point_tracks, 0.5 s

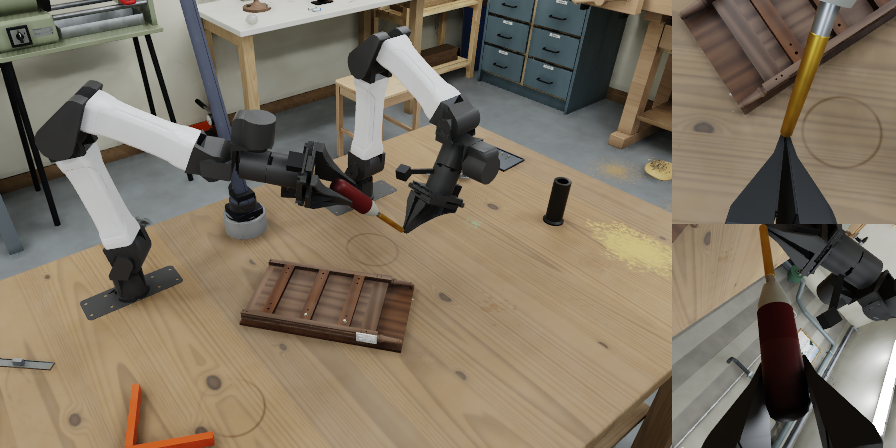R 21 -57 1036, 98 18 2, 16 -91 37, 35. L 146 7 1161, -34 90 28, -52 -42 74, 2. Camera 782, -2 -82 -58
0: (282.3, 180.0, 1.034)
1: (344.4, 205.5, 1.025)
2: (349.0, 178.7, 1.046)
10: (428.4, 172.5, 1.127)
11: (402.7, 224.1, 1.169)
12: (409.4, 228.7, 1.152)

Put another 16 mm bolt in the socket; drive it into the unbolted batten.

0: (282.3, 180.1, 1.034)
1: (344.6, 204.4, 1.026)
2: (348.8, 180.0, 1.045)
10: (426.2, 171.4, 1.132)
11: (402.6, 224.3, 1.169)
12: (409.2, 228.3, 1.153)
